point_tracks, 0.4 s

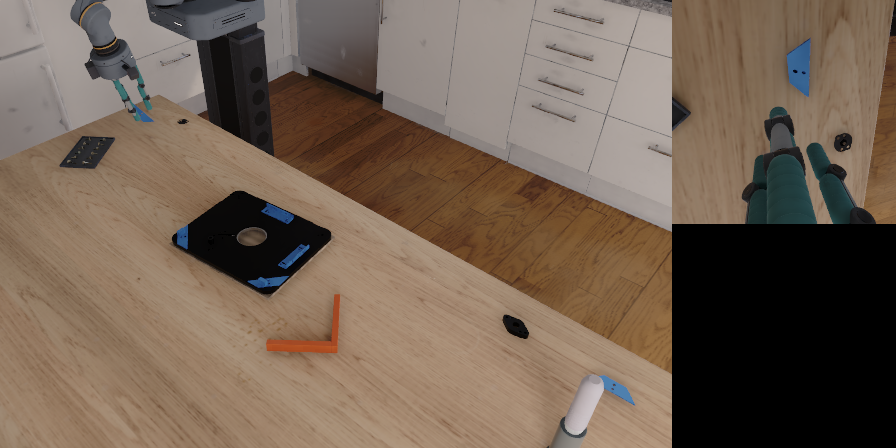R -556 -323 1674, 14 63 76, 1 -77 63, 42. Base. Camera 1651, 0 -77 -64
0: (119.9, 73.3, 1.583)
1: (135.1, 115.6, 1.655)
2: (140.0, 101.3, 1.694)
base: (0.000, 0.000, 0.000)

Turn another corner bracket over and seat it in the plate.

0: (106.6, 73.0, 1.594)
1: (135.0, 109.0, 1.673)
2: (125.5, 99.8, 1.708)
